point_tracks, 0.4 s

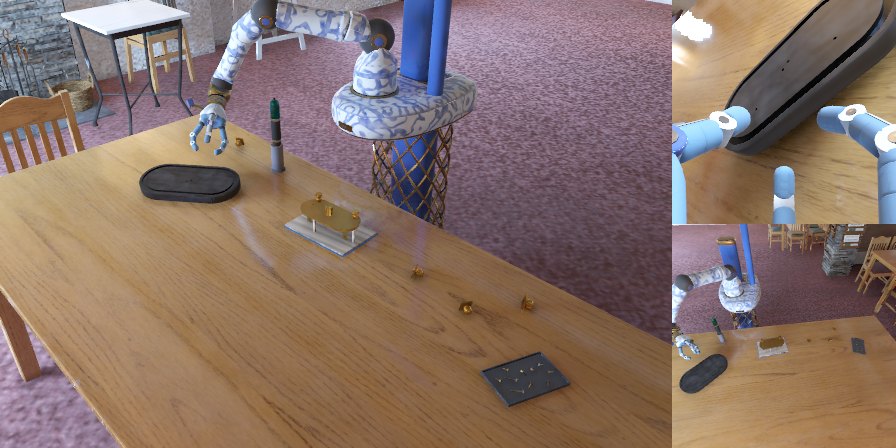R -408 -248 1949, -10 89 -45, -23 42 88, 58, tips 0 -37 146, 32 18 147, -32 18 147. Base. Camera 933, 0 -84 -54
0: (213.3, 114.0, 2.003)
1: (206.6, 137.9, 1.915)
2: (205.6, 151.0, 1.983)
3: (0.000, -0.037, 0.146)
4: (0.032, 0.018, 0.147)
5: (-0.032, 0.018, 0.147)
base: (0.000, 0.000, 0.000)

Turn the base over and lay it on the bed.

0: (210.4, 128.5, 2.041)
1: (198.8, 149.0, 1.945)
2: (204.4, 164.4, 2.011)
4: (0.032, 0.019, 0.147)
5: (-0.032, 0.019, 0.147)
